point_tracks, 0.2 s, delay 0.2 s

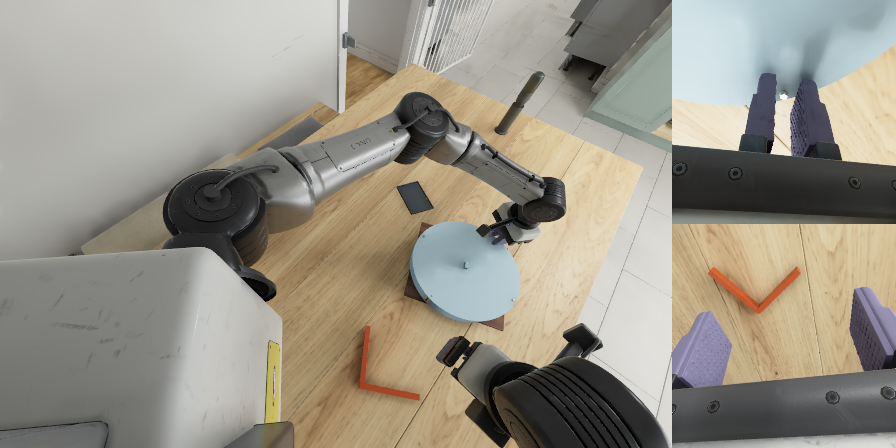R 199 216 354, 13 38 92, 70 62 -35, 94. L 440 35 697, 0 50 87, -14 -86 49, 15. Base. Camera 688, 0 -50 -87
0: (529.1, 403.2, 0.244)
1: (444.3, 347.7, 0.374)
2: (519.3, 417.1, 0.334)
10: (526.2, 212.3, 0.592)
11: (494.8, 230.1, 0.705)
12: (500.7, 241.8, 0.688)
base: (0.000, 0.000, 0.000)

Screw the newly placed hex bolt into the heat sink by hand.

0: (528.8, 403.2, 0.244)
1: (444.1, 347.7, 0.374)
2: (519.1, 417.1, 0.334)
10: (526.0, 212.3, 0.593)
11: (491.2, 232.1, 0.703)
12: (503.9, 239.8, 0.691)
